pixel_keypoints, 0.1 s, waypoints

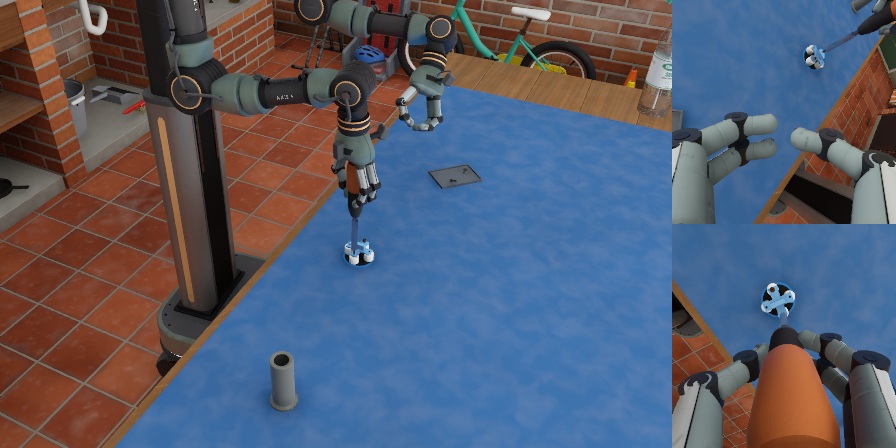R 36 -57 1291, 2 80 60, 65 45 -62, 21, tips 0 -19 145, 12 20 146, -12 18 146. L 180 -223 1520, -29 95 -6, -80 -28 -53, 11, tips 0 14 129, 12 -13 131, -12 -13 131. Base. Camera 924, 1 -79 -61

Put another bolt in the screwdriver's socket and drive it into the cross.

R517377502512452498521460505t500523489i500480492m500482492 L590284501572354502580359499i500500500m500500500 B500500500
